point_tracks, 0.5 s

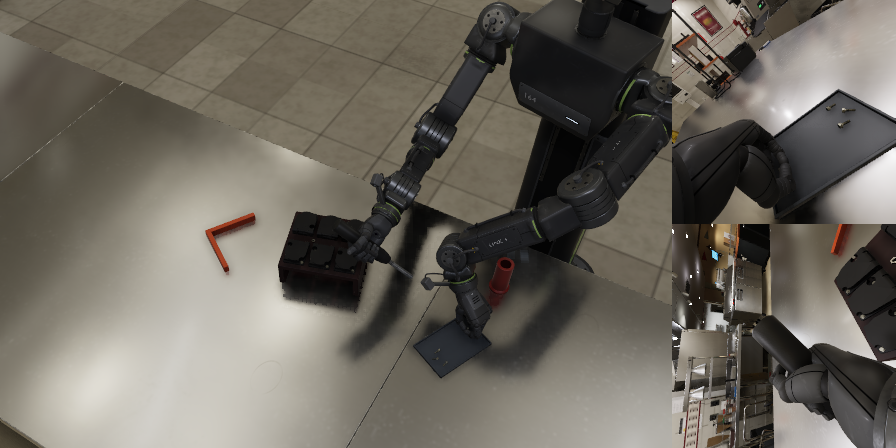R 52 68 1384, -6 58 -81, -75 51 42, 0, tips 31 55 85, 16 30 59, 5 28 59, -7 25 56, -18 25 53. L 293 244 1525, -6 68 73, -62 -60 51, 0, tips 14 -33 90, 16 -44 92, 6 -37 57, -9 -35 50, -18 -34 46. Base. Camera 1326, 0 -65 -76
0: (362.1, 222.4, 1.481)
1: (364.0, 253.7, 1.380)
2: (356.5, 258.5, 1.388)
3: (0.031, 0.055, 0.085)
4: (0.016, 0.030, 0.059)
5: (0.005, 0.028, 0.059)
6: (-0.007, 0.025, 0.056)
7: (-0.018, 0.025, 0.053)
10: (476.1, 299.1, 1.437)
11: (461.4, 327.8, 1.530)
12: (467.8, 333.9, 1.520)
13: (0.014, -0.033, 0.090)
14: (0.016, -0.044, 0.092)
15: (0.006, -0.037, 0.057)
16: (-0.009, -0.035, 0.050)
17: (-0.018, -0.034, 0.046)
base: (0.000, 0.000, 0.000)

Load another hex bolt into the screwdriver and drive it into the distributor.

0: (362.2, 222.1, 1.481)
1: (364.2, 253.7, 1.379)
2: (356.7, 258.4, 1.387)
3: (0.029, 0.059, 0.083)
4: (0.018, 0.037, 0.046)
5: (0.004, 0.037, 0.049)
6: (-0.009, 0.037, 0.043)
7: (-0.018, 0.035, 0.037)
10: (476.2, 299.1, 1.438)
11: (461.6, 327.8, 1.530)
12: (467.9, 333.9, 1.520)
13: (0.014, -0.029, 0.090)
14: (0.015, -0.049, 0.092)
15: (0.006, -0.037, 0.058)
16: (-0.009, -0.035, 0.051)
